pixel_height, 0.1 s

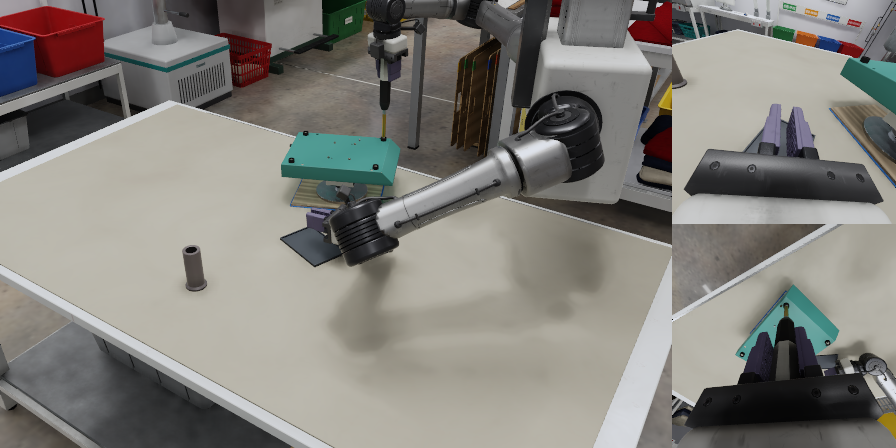R 135 581 1655, 9 99 7, 66 0 -75, 28. L -56 815 1314, -88 5 47, 47 0 88, 12. Base. Camera 899, 0 53 85, 100 1 0

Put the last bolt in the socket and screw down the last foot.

R388073316500500500472 L313217084
